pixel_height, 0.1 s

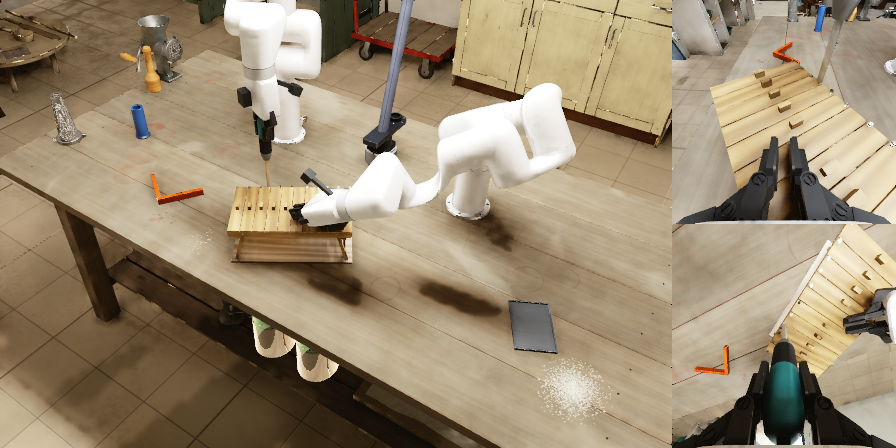R -175 827 1320, 0 100 -1, 52 -1 -86, 31. L -85 986 1189, -75 49 45, 51 0 86, 12. Camera 1126, 0 65 76, 100 0 0

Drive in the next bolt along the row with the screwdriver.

R264130293501500500469 L300212135500500499501
